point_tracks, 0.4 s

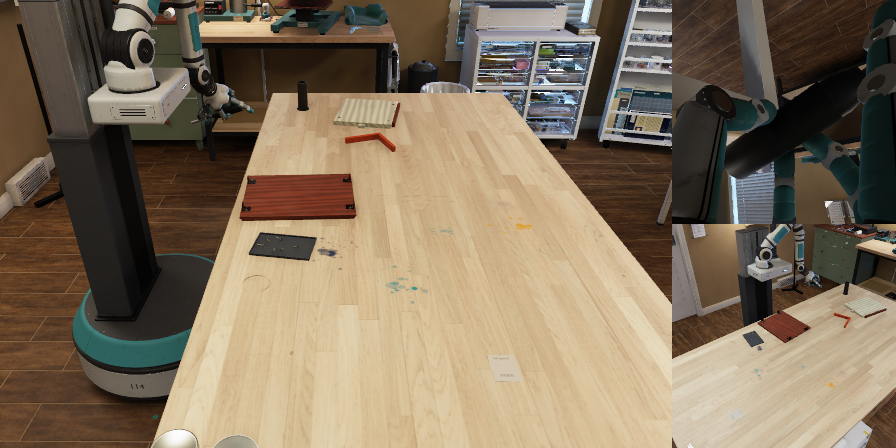R -413 -441 2119, 27 29 92, -11 -94 32, 31, tips 0 -23 145, 95 -31 143, 14 19 145, -14 20 145, -90 -29 145. Base. Camera 1505, 0 -86 -52
0: (213.1, 92.9, 2.009)
1: (228.0, 114.4, 2.111)
2: (227.4, 102.9, 2.128)
3: (0.000, -0.023, 0.145)
4: (0.095, -0.031, 0.143)
5: (0.014, 0.019, 0.145)
6: (-0.014, 0.020, 0.145)
7: (-0.090, -0.029, 0.145)
base: (0.000, 0.000, 0.000)

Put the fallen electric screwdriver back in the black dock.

0: (215.6, 75.7, 2.003)
1: (232.7, 92.8, 2.111)
2: (230.2, 84.9, 2.121)
3: (0.001, -0.001, 0.132)
4: (0.099, -0.032, 0.140)
5: (0.008, 0.001, 0.135)
6: (-0.012, 0.007, 0.140)
7: (-0.090, -0.030, 0.145)
